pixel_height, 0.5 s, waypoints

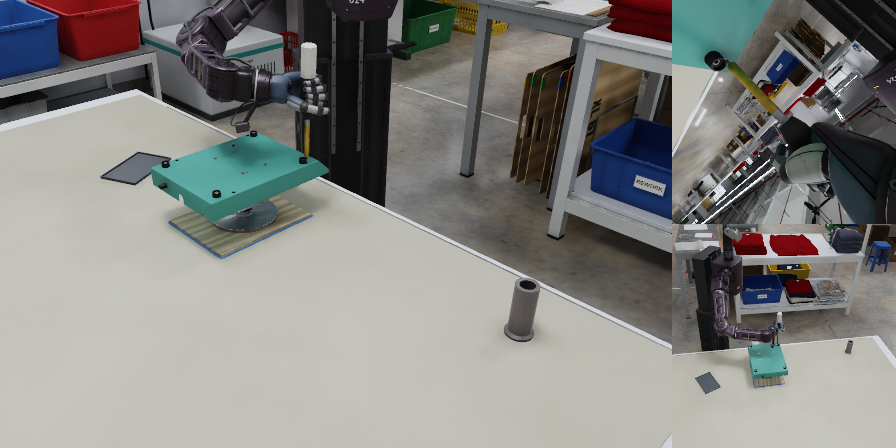R -10 446 1177, 83 5 -56, 54 17 82, 0, tips 29 54 86, 17 32 57, 5 30 57, -8 27 53, -18 26 51. Base. Camera 705, 0 51 86, 100 -1 0

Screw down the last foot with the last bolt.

R329100266500500500500t500502499i500507492m500510494r499511492l500509489 B500500500
